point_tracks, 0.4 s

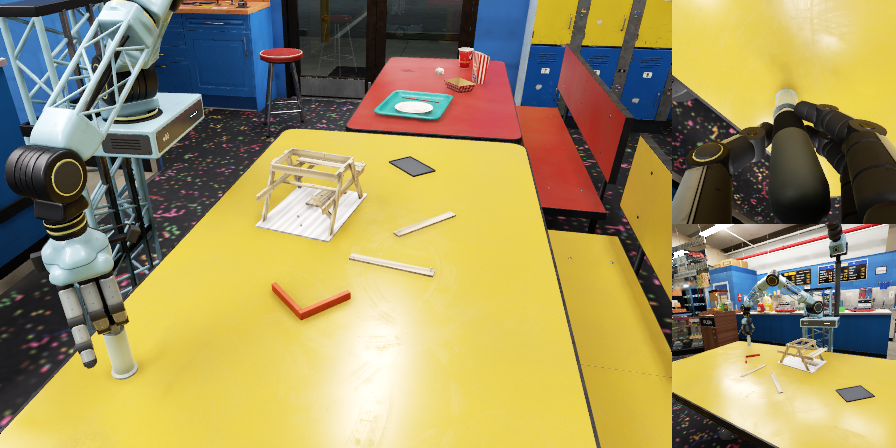R -417 160 921, 5 85 53, 47 45 -76, 25, tips 0 -20 175, 30 20 178, 0 28 178, -30 107 171. Base. Camera 729, -1 -87 -49
0: (79.0, 258.4, 0.858)
1: (98.7, 306.1, 0.938)
2: (101.7, 320.6, 0.904)
3: (0.000, -0.020, 0.175)
4: (0.030, 0.020, 0.178)
5: (0.000, 0.028, 0.178)
6: (-0.030, 0.107, 0.171)
base: (0.000, 0.000, 0.000)

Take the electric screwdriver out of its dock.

0: (71.8, 234.4, 0.834)
1: (93.1, 287.8, 0.909)
2: (95.0, 297.2, 0.886)
3: (0.000, 0.004, 0.164)
4: (0.030, 0.000, 0.170)
5: (0.000, 0.006, 0.170)
6: (-0.030, 0.108, 0.171)
